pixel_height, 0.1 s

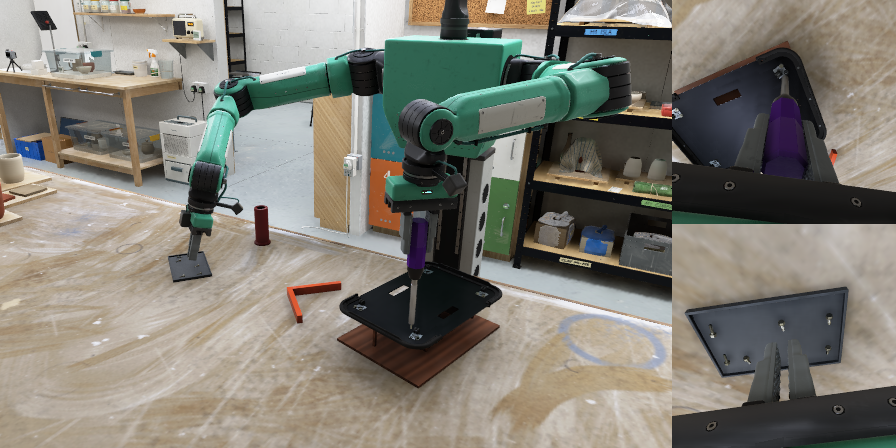R -367 610 1270, -23 97 -10, 40 0 -92, 8. L 141 386 847, -1 100 4, -98 0 -20, 29. Base. Camera 650, 0 38 92, 100 -1 0

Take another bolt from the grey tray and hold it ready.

R192255036500499500501 L416245263500500500471 B500500500
